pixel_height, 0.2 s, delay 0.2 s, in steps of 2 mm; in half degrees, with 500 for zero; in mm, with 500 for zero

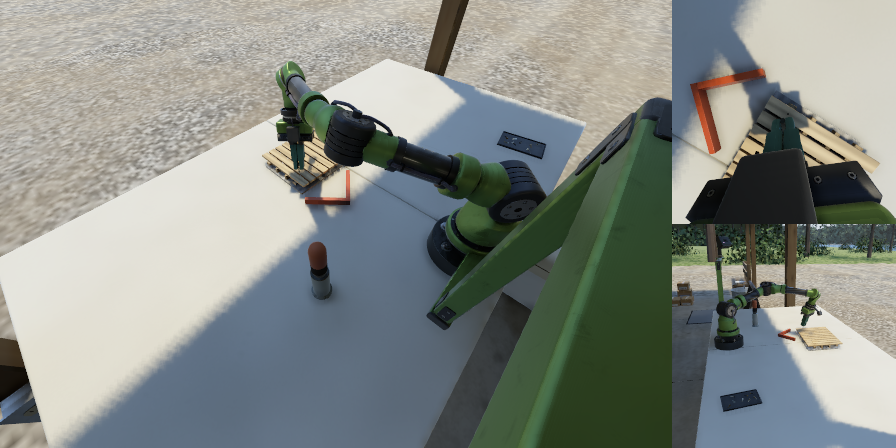R -110 470 567, 0 95 -32, -100 2 4, 6. Camera 1297, 0 80 59, 100 0 0

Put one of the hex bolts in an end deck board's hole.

R297165410500500500494
